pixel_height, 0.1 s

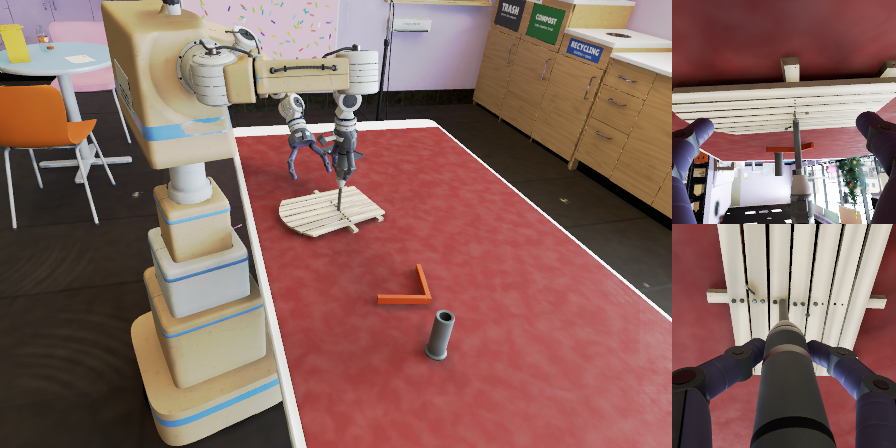R 56 610 1183, 1 100 5, -51 -3 86, 25, tips 0 -20 145, 0 22 146. L -39 684 1324, 34 70 -62, 88 -1 47, 109, tips 0 63 146, 0 -62 147. Base. Camera 758, 3 56 83, 100 -6 0

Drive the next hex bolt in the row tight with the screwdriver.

R341174142500500500485t500525489i500462481 L310171074500500500499t500500500i500500500 B500500500
